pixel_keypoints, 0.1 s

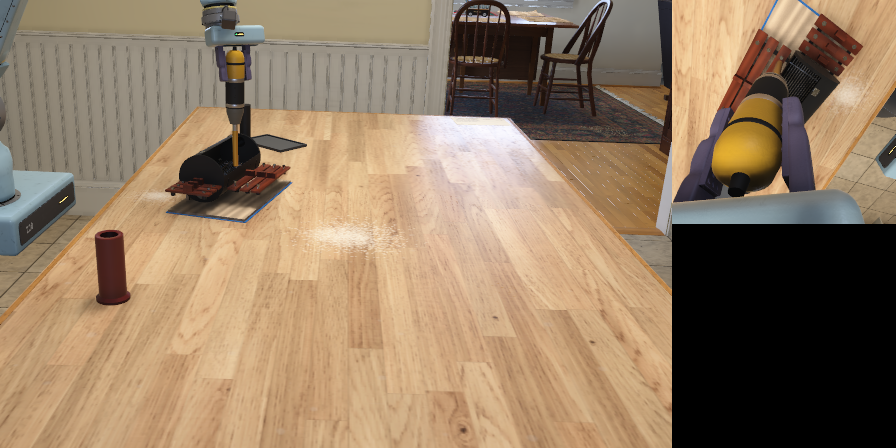R -204 -277 1431, 9 99 11, -87 13 -48, 36. Base. Camera 488, 3 -94 -34

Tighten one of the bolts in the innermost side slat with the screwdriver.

R383177500395275494385276506
